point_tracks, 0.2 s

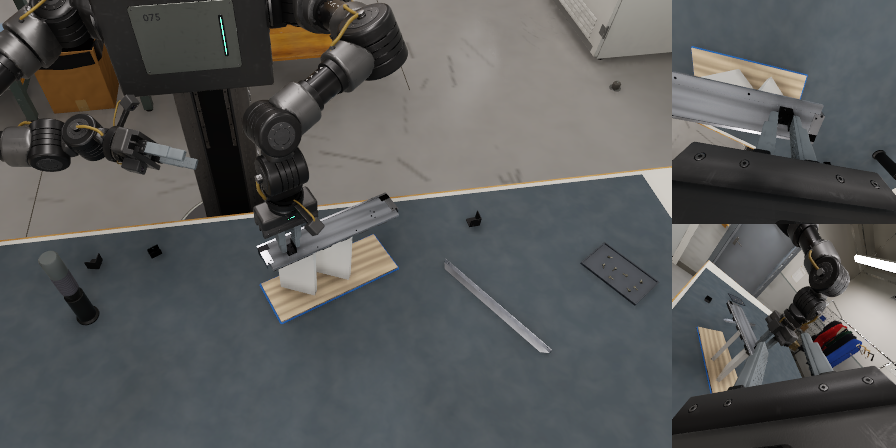R -286 -122 1054, 96 22 -17, -14 -16 -98, 48. L -93 38 1106, -1 62 78, -88 37 -30, 18. Base. Camera 1099, 1 -62 -78
0: (127.1, 145.7, 1.075)
1: (190.8, 163.0, 1.087)
2: (176.4, 153.2, 1.021)
10: (284.2, 202.7, 1.012)
11: (279.5, 245.6, 1.101)
12: (296.7, 238.3, 1.112)
base: (0.000, 0.000, 0.000)

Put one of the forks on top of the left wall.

0: (127.1, 146.1, 1.074)
1: (190.9, 163.4, 1.087)
2: (176.5, 153.6, 1.021)
10: (284.1, 204.0, 1.013)
11: (276.1, 248.0, 1.099)
12: (299.7, 238.1, 1.115)
